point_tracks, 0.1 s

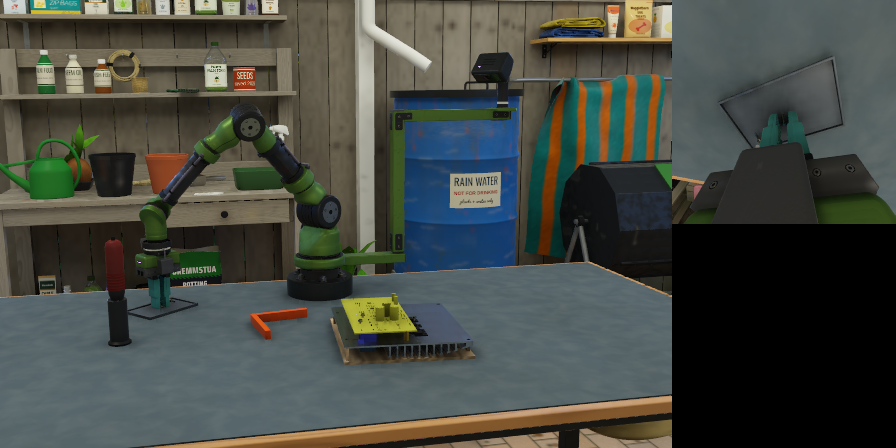R -426 190 1821, 2 98 17, -74 13 -66, 14. Camera 510, -1 -98 -17
0: (156.4, 252.8, 1.800)
1: (165.5, 299.8, 1.832)
2: (152.9, 302.6, 1.810)

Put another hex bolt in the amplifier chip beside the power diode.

0: (156.5, 253.1, 1.800)
1: (162.9, 300.7, 1.828)
2: (155.5, 302.3, 1.814)
